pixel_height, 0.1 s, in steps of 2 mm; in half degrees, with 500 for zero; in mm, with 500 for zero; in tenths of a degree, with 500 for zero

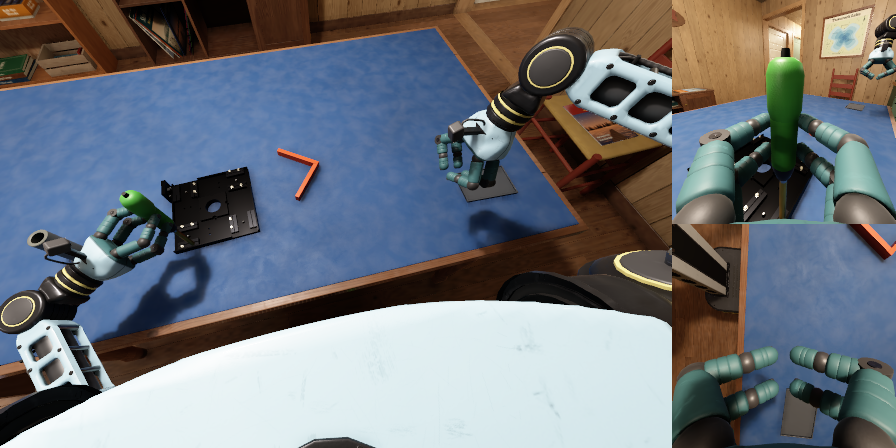R 224 418 313, -25 97 -8, -33 0 95, 9, tips 19 -13 109, 19 13 109, -19 13 109, -19 -13 109. L -354 445 232, 62 -2 79, 79 0 -62, 22, tips 19 19 130, 19 -19 130, -19 -19 131, -19 19 130. Base. Camera 1369, 0 90 44, 100 0 0

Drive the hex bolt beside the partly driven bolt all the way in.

R448175476500500500499t500500500i500499500m500500500r500500500 L154218459499500500485t500472487i501539478m501542473r501458472 B500500500
